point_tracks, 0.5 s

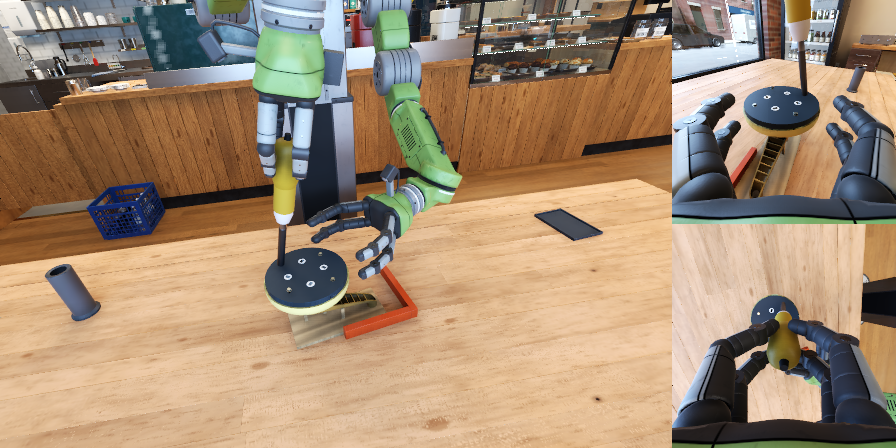R -62 -75 397, -14 78 61, -2 -62 78, 8, tips 19 -12 145, 18 12 144, -18 11 144, -18 -12 144. L 5 34 514, -77 47 -43, -62 -38 69, 110, tips 19 63 147, 18 -63 147, -18 -62 147, -18 62 147. Base. Camera 437, -7 -84 -53
0: (290.2, 59.3, 0.323)
1: (284.2, 169.2, 0.386)
2: (286.6, 158.6, 0.408)
3: (0.019, -0.012, 0.145)
4: (0.018, 0.012, 0.144)
5: (-0.018, 0.011, 0.144)
6: (-0.018, -0.012, 0.144)
10: (389.3, 210.9, 0.566)
11: (315.2, 228.3, 0.558)
12: (365.0, 262.4, 0.469)
13: (0.019, 0.063, 0.147)
14: (0.018, -0.063, 0.147)
15: (-0.018, -0.062, 0.147)
16: (-0.018, 0.062, 0.147)
base: (0.000, 0.000, 0.000)

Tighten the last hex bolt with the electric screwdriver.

0: (344.2, 68.7, 0.309)
1: (311.8, 173.3, 0.378)
2: (312.8, 164.5, 0.392)
3: (0.017, 0.001, 0.139)
4: (0.026, -0.008, 0.134)
5: (-0.010, -0.008, 0.135)
6: (-0.011, 0.010, 0.132)
10: (389.8, 211.4, 0.566)
11: (315.8, 228.8, 0.559)
12: (365.5, 263.0, 0.470)
15: (-0.018, -0.063, 0.147)
16: (-0.018, 0.063, 0.147)
